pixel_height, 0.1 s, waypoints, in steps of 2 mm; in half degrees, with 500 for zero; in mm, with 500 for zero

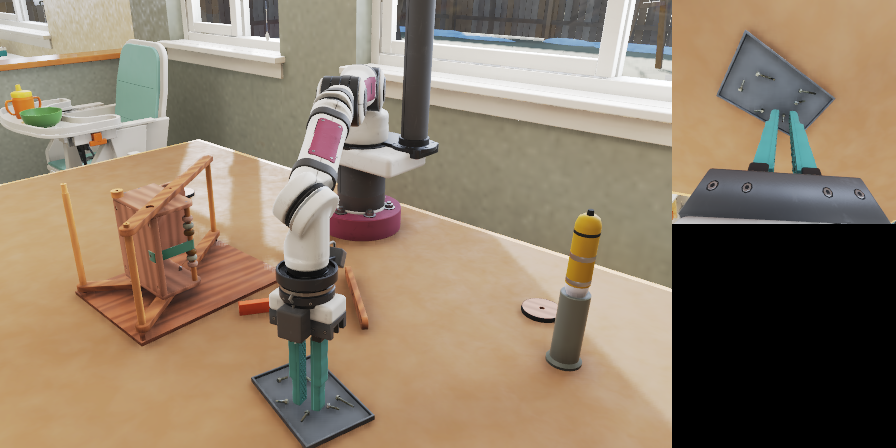R -34 473 565, -1 100 -6, 88 -2 -47, 14. Camera 1261, 0 40 92, 100 0 0

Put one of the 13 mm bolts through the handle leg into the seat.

R308398392500501500500
